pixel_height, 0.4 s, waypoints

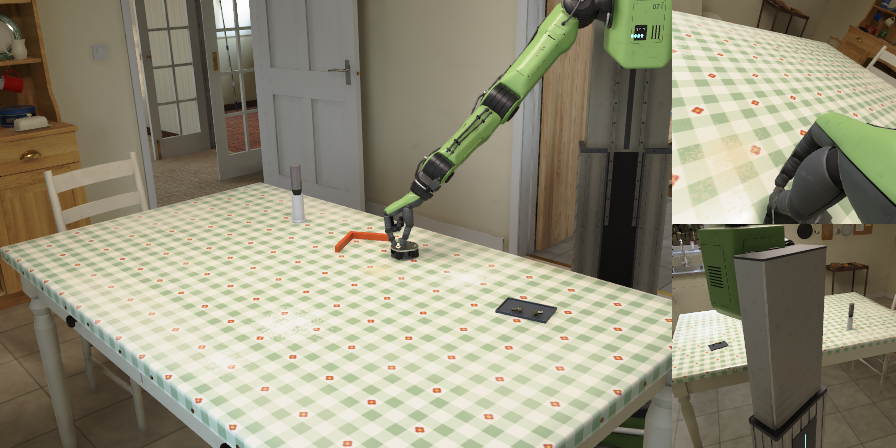R 135 631 1712, -4 98 -19, -98 0 21, 0, tips 15 35 124, 16 56 126, 7 44 67, -10 42 60. Base. Camera 686, -2 32 95, 100 5 0

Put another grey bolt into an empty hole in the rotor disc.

R397240056485507504500t501506499i501495499m500501500r500499501 B500500500
